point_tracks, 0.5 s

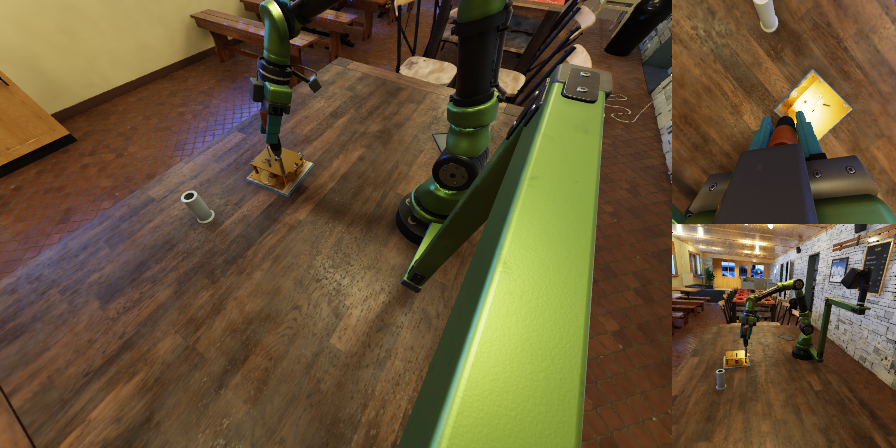R -166 -224 555, -30 65 70, -45 -74 49, 34. Camera 534, 0 -55 -83
0: (273.4, 79.5, 0.471)
1: (271.4, 138.6, 0.542)
2: (264.7, 126.7, 0.568)

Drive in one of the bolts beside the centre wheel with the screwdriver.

0: (272.9, 76.9, 0.466)
1: (269.0, 133.1, 0.545)
2: (266.6, 128.7, 0.555)
